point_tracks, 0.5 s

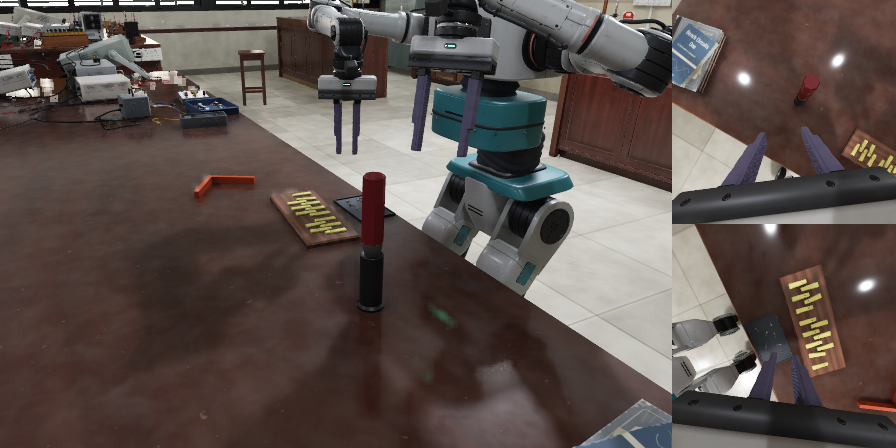R 26 -179 1232, 0 92 40, -100 -3 7, 26. L 166 -125 837, -12 97 19, -89 -19 42, 64. Base. Camera 489, 0 -91 -40
0: (346.4, 96.1, 1.184)
1: (355.6, 147.7, 1.230)
2: (336.3, 147.2, 1.233)
10: (450.1, 68.7, 0.814)
11: (413.6, 142.4, 0.854)
12: (464.2, 148.9, 0.819)
base: (0.000, 0.000, 0.000)

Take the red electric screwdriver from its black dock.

0: (359.4, 74.5, 1.182)
1: (365.7, 125.8, 1.238)
2: (351.1, 127.5, 1.223)
10: (409.3, 62.6, 0.774)
11: (372.6, 140.0, 0.814)
12: (423.4, 147.0, 0.777)
